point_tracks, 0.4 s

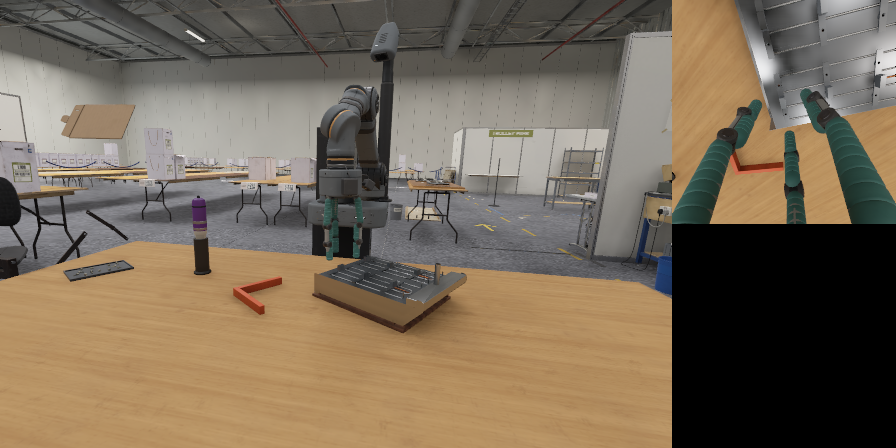R 11 67 784, 0 98 19, 98 4 -20, 62. Base. Camera 1086, 2 -98 -19
0: (339.5, 201.6, 0.762)
1: (323.2, 249.3, 0.793)
2: (356.0, 251.1, 0.776)
base: (0.000, 0.000, 0.000)

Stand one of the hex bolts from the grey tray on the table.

0: (339.8, 193.5, 0.758)
1: (323.4, 241.7, 0.789)
2: (356.3, 243.4, 0.772)
